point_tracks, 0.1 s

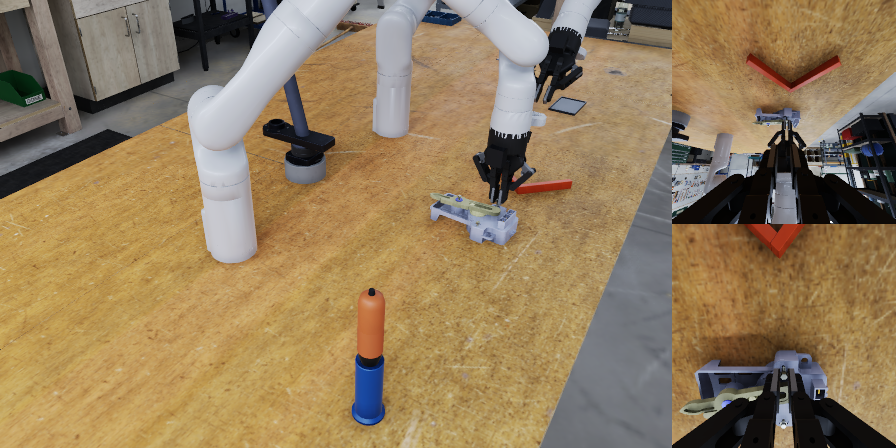R 338 -66 1206, 1 83 55, 78 34 -52, 8. L 472 -300 1322, -41 90 -16, 84 30 -46, 14. Camera 692, -1 -83 -56
0: (506.8, 138.2, 1.139)
1: (491.6, 188.9, 1.213)
2: (504.3, 193.2, 1.198)
10: (560.9, 46.0, 1.341)
11: (550.4, 92.4, 1.314)
12: (535.4, 89.5, 1.330)

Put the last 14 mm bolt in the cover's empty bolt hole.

0: (506.4, 138.9, 1.141)
1: (493.1, 190.1, 1.213)
2: (502.0, 193.1, 1.202)
10: (560.9, 46.0, 1.341)
11: (550.1, 92.3, 1.314)
12: (535.4, 89.5, 1.330)
